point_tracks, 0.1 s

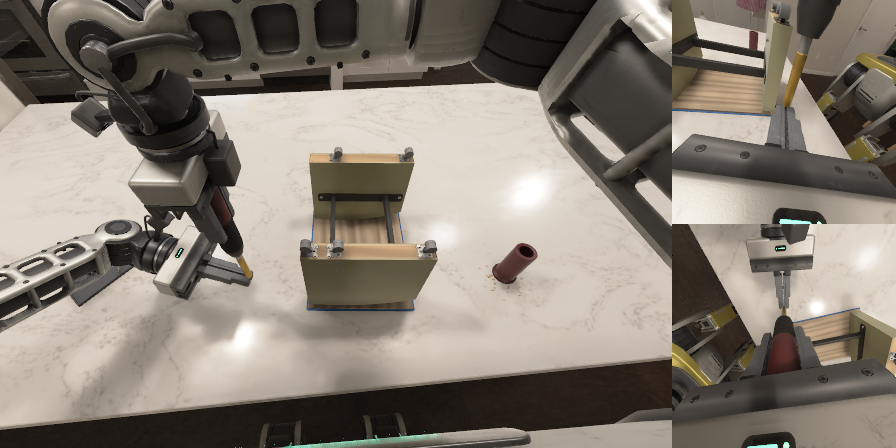R -146 -3 357, 0 60 80, 2 -80 60, 30. L -157 91 484, 95 29 8, -19 78 -59, 2. Base. Head -4 53. Camera 1306, 0 -60 -80
0: (177.1, 140.9, 0.261)
1: (213.7, 237.0, 0.341)
2: (224.2, 205.5, 0.372)
10: (173.4, 256.4, 0.475)
11: (240.9, 282.0, 0.478)
12: (245.8, 270.8, 0.491)
base: (0.000, 0.000, 0.000)
head: (-0.069, 0.923)

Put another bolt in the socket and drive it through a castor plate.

0: (175.6, 140.2, 0.260)
1: (213.7, 233.2, 0.344)
2: (223.8, 208.1, 0.368)
10: (173.2, 256.1, 0.474)
11: (241.0, 281.3, 0.478)
12: (245.5, 270.9, 0.489)
head: (-0.069, 0.922)
